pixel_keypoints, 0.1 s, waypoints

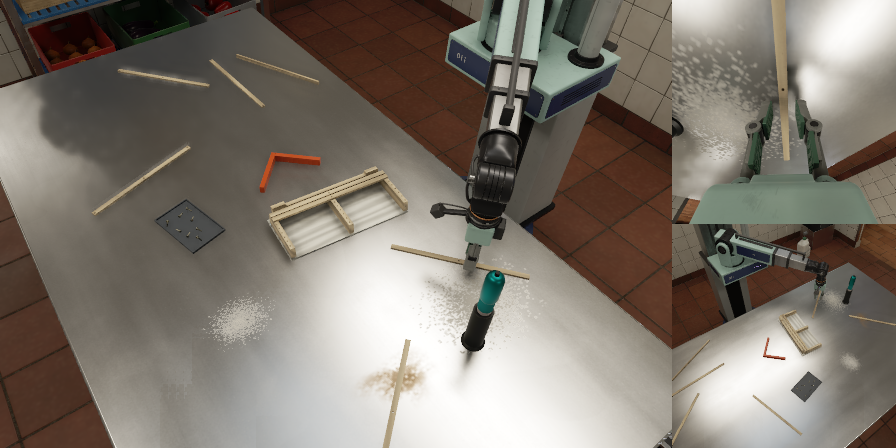R 298 74 1216, 0 67 75, 29 -71 64, 30. Base. Camera 987, 0 -66 -75

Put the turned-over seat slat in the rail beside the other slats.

R644496503632561504635540500 B500501500
